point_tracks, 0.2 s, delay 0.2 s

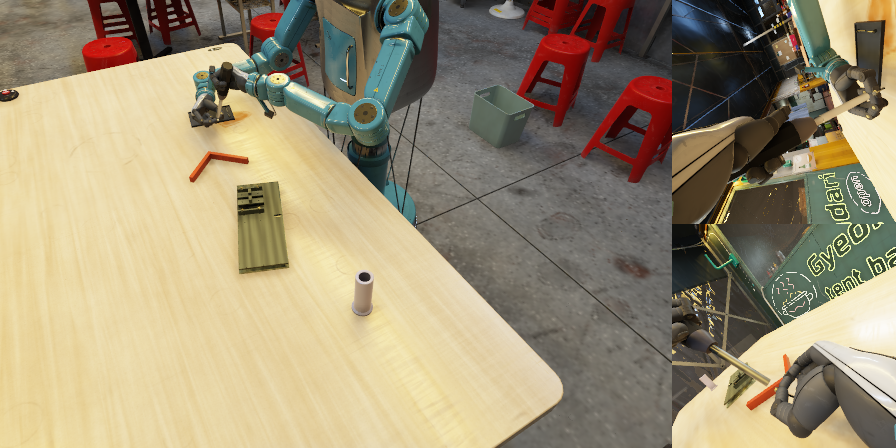R -376 -324 1411, 75 59 -30, -65 56 -52, 0, tips 18 39 106, 19 51 108, 7 45 63. L -369 -384 1248, -94 34 -1, 32 88 -35, 0, tips 67 -95 78, 21 -31 73, 5 -29 63. Base. Camera 833, 1 -71 -71
0: (192.6, 102.7, 1.447)
1: (219.7, 120.2, 1.416)
2: (214.8, 123.0, 1.406)
3: (0.018, 0.039, 0.106)
4: (0.019, 0.051, 0.108)
5: (0.007, 0.045, 0.063)
10: (244.4, 72.7, 1.250)
11: (205.1, 89.7, 1.245)
12: (203.5, 84.3, 1.252)
13: (0.067, -0.095, 0.078)
14: (0.021, -0.031, 0.073)
15: (0.005, -0.029, 0.063)
base: (0.000, 0.000, 0.000)

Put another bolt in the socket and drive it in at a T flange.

0: (192.7, 102.7, 1.447)
1: (219.7, 120.2, 1.416)
2: (214.8, 122.9, 1.405)
3: (0.019, 0.043, 0.104)
4: (0.020, 0.048, 0.105)
10: (250.2, 79.7, 1.250)
11: (209.8, 94.4, 1.240)
12: (208.2, 88.5, 1.246)
13: (0.065, -0.096, 0.080)
14: (0.021, -0.031, 0.065)
15: (0.005, -0.035, 0.057)
